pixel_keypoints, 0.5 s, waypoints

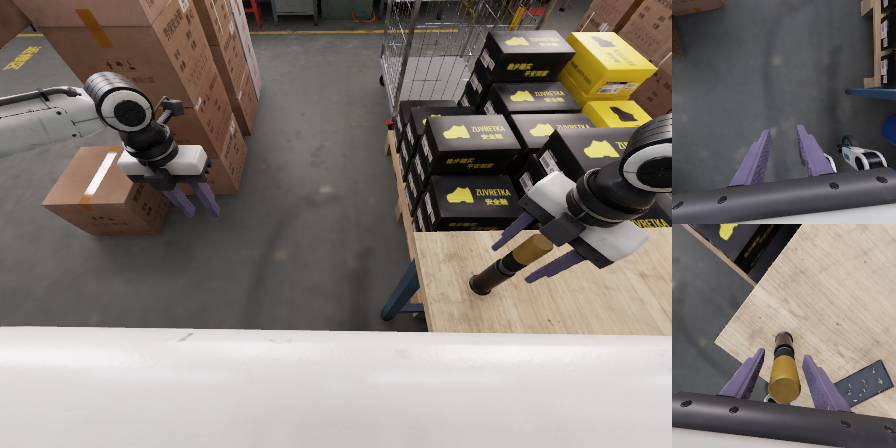R 330 65 481, 0 52 85, 54 72 -44, 64. L -294 -30 579, 0 52 85, 100 0 0, 44. Base. Camera 589, 0 -52 -86

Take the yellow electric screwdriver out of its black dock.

R727501500674545472683557530 L338422500
